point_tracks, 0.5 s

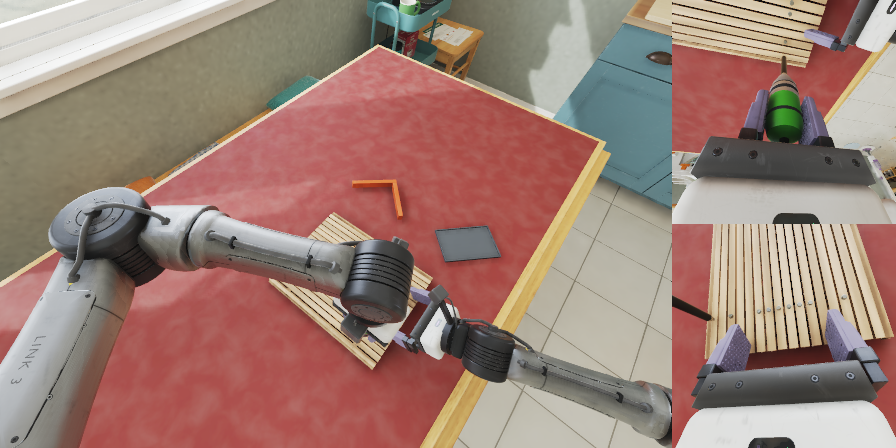R 149 194 631, -66 -17 73, 63 -66 42, 94. L 48 157 473, 0 54 84, 77 53 -34, 37. Base. Head 0 58. Camera 685, 0 -54 -84
0: (456.9, 337.2, 0.544)
1: (389.1, 333.4, 0.608)
2: (416.9, 292.2, 0.655)
10: (372.1, 295.6, 0.372)
11: (378.7, 331.1, 0.464)
12: (350.2, 308.4, 0.483)
base: (0.000, 0.000, 0.000)
head: (-0.004, 1.006)

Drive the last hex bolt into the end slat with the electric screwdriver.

0: (456.6, 337.3, 0.544)
1: (388.9, 333.6, 0.608)
2: (416.7, 292.5, 0.656)
10: (371.9, 296.2, 0.374)
11: (376.0, 329.4, 0.467)
12: (352.4, 310.6, 0.483)
head: (-0.007, 1.006)
